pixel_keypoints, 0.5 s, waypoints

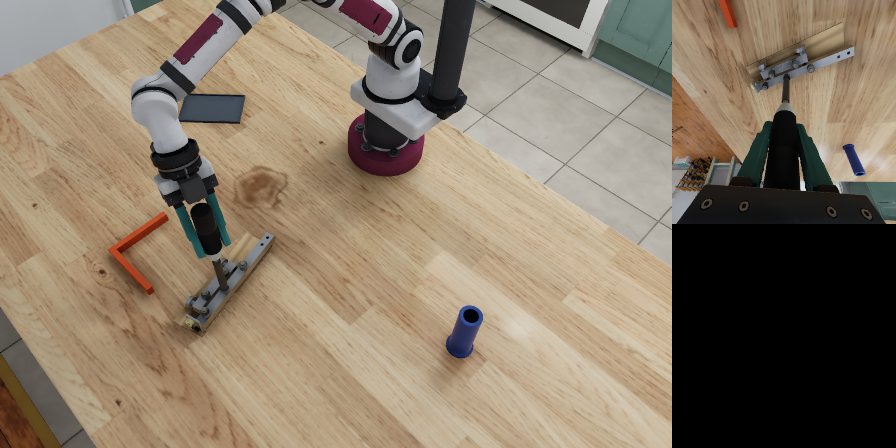R -199 32 917, 21 82 53, 85 -42 32, 33. Camera 940, 0 -60 -80

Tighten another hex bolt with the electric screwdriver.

R351434504365538506388521501
